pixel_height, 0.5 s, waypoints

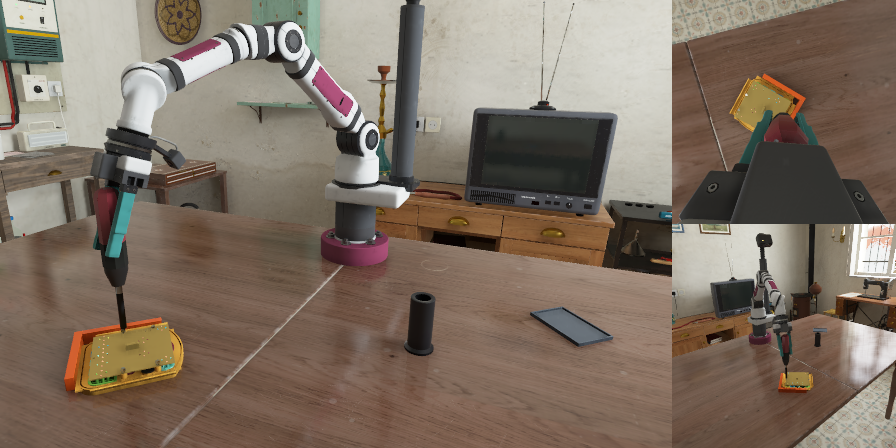R -340 243 639, -22 94 -26, -75 0 66, 33. Camera 416, 1 30 95, 100 -2 0

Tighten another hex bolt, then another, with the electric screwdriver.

R106246171500500500467
